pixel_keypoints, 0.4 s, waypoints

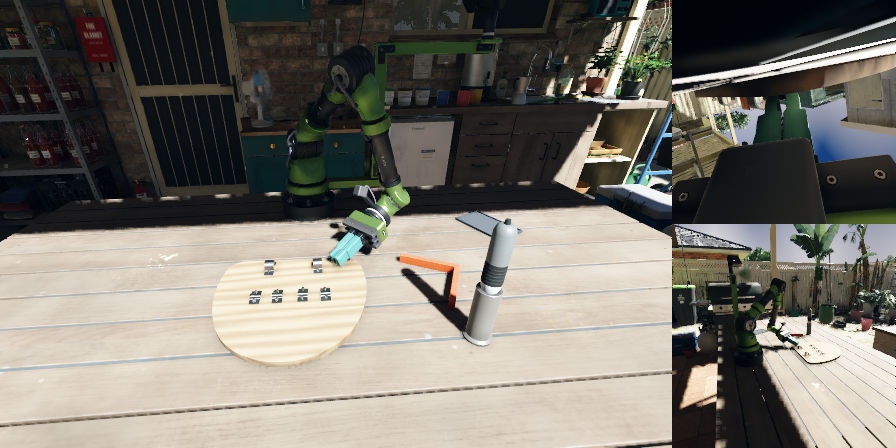R 5 75 692, -66 65 -38, 69 32 -65, 6. Camera 422, -2 -88 -47

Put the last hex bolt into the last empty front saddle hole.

R535476455497532482503536486
